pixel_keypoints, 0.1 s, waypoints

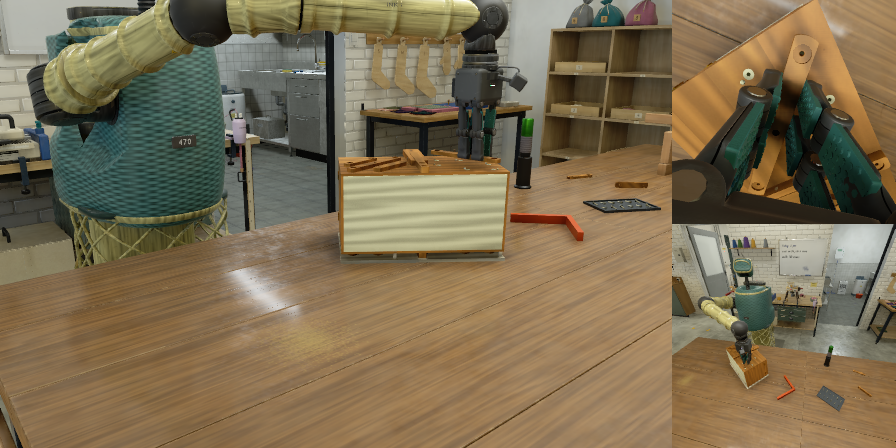R 261 -141 1106, 1 96 29, -71 21 -67, 15. Base. Camera 387, -1 -96 -29

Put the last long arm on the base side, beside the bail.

R640291500639388496634390505
